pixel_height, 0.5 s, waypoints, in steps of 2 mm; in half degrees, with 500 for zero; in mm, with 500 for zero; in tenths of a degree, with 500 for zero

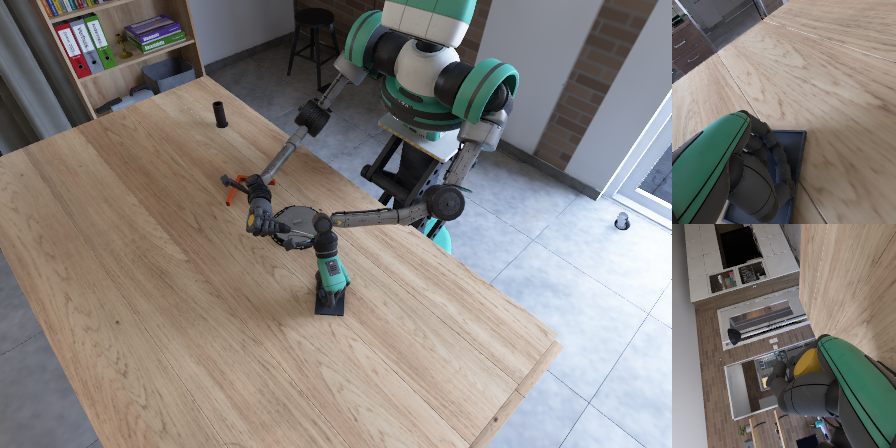R -158 788 700, 51 -64 -57, -27 51 -82, 0, tips 35 64 103, 20 38 68, 5 36 67, -10 33 63, -22 32 60. L -21 1018 611, -18 98 -11, -50 1 87, 0, tips 18 -40 104, 19 -54 106, 7 -45 63, -10 -43 56, -22 -42 51. Base. Camera 1774, 1 75 66, 100 -1 0

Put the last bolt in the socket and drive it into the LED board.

R266220493500500500500t499501499i501506489m500508493r498511490l501510490 L323296385500505500500t500494498i500505498m500500500r499500500l500500501 B500500500
